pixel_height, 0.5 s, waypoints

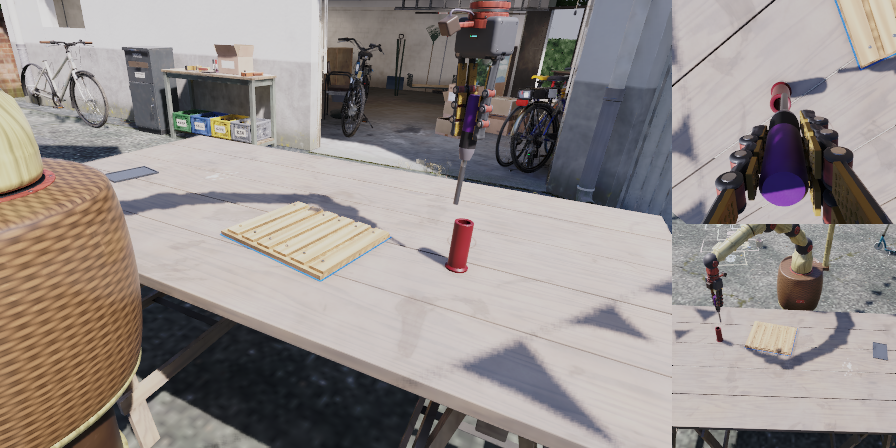R 253 137 762, 2 100 1, -48 0 88, 30. Base. Camera 437, 2 41 91, 100 -4 0

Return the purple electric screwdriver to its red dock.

R480132288500500499470
